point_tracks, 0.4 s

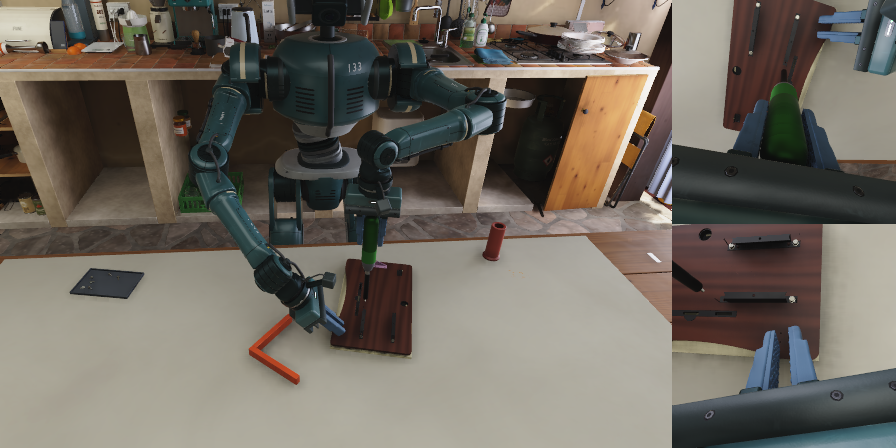R 5 228 1009, 63 61 49, 10 56 -83, 12. L 74 32 978, -2 83 56, -99 -8 8, 33. Base. Camera 1543, 2 -83 -55
0: (301.4, 296.8, 0.951)
1: (336.3, 320.3, 1.022)
2: (337.8, 330.9, 0.996)
10: (373.2, 189.3, 0.912)
11: (357.1, 236.9, 0.980)
12: (381.5, 239.0, 0.976)
base: (0.000, 0.000, 0.000)

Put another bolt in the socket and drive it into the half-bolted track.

0: (301.5, 299.0, 0.956)
1: (336.3, 322.4, 1.027)
2: (337.8, 333.0, 1.000)
10: (373.1, 189.0, 0.911)
11: (364.4, 237.3, 0.978)
12: (373.8, 238.1, 0.977)
